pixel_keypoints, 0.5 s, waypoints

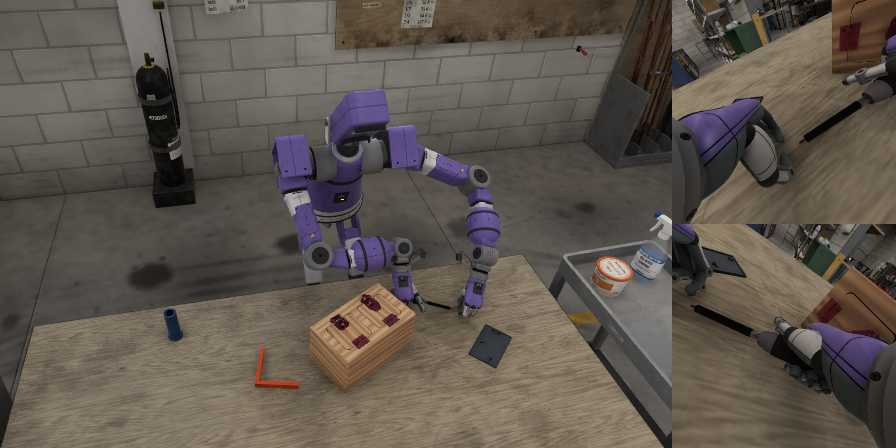R 246 297 1808, 2 77 64, 3 64 -77, 0, tips 65 96 78, 21 30 73, 6 27 61, -11 24 57. L 434 312 1799, -30 73 62, 8 -63 78, 10, tips 16 -28 107, 18 -62 108, 6 -43 73, -10 -40 65. Base. Camera 1386, 3 -76 -64

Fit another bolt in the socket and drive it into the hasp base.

R573570468564604468566610468t500499502i501500495m500503498r500503494 L655595462641627463641633468t501497499i500500500m500500500r500500501 B500500500
